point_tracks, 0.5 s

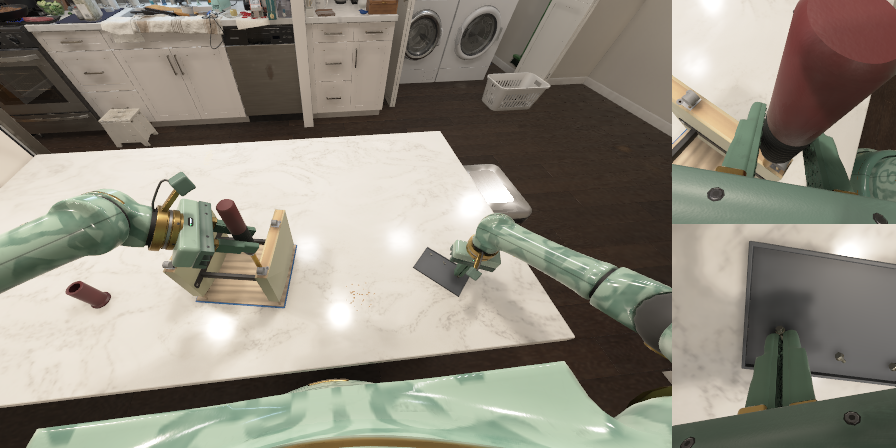R 373 144 725, -1 61 79, -95 -25 18, 2. L -166 30 462, 73 16 66, 35 74 -57, 29. Base. Camera 680, 0 -61 -79
0: (477.4, 249.9, 0.630)
1: (462.3, 271.7, 0.723)
2: (454.8, 269.7, 0.727)
10: (175.8, 229.5, 0.383)
11: (250.6, 248.6, 0.448)
12: (246.9, 228.7, 0.477)
base: (0.000, 0.000, 0.000)

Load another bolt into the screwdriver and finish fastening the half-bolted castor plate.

0: (475.0, 242.6, 0.603)
1: (453.4, 265.8, 0.697)
2: (446.8, 262.5, 0.700)
10: (165.1, 214.8, 0.358)
11: (245.0, 231.2, 0.431)
12: (243.5, 222.9, 0.443)
